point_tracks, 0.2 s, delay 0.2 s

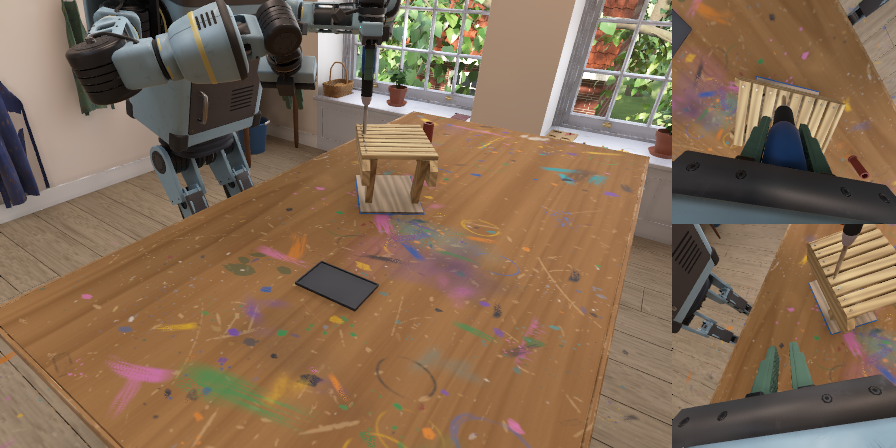R -91 -270 952, 5 37 93, 99 6 -8, 15. L 81 -384 1093, -3 87 50, -2 -50 87, 36. Base. Camera 563, 2 -86 -50
0: (285.5, 63.0, 0.841)
1: (286.0, 101.2, 0.954)
2: (301.7, 101.9, 0.951)
10: (370.1, 20.4, 1.034)
11: (365.7, 70.2, 1.117)
12: (367.5, 74.4, 1.069)
base: (0.000, 0.000, 0.000)

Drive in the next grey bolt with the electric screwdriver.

0: (285.3, 62.9, 0.841)
1: (286.0, 101.2, 0.954)
2: (301.6, 101.9, 0.951)
10: (369.7, 21.3, 1.035)
11: (365.5, 72.3, 1.103)
12: (366.1, 73.8, 1.085)
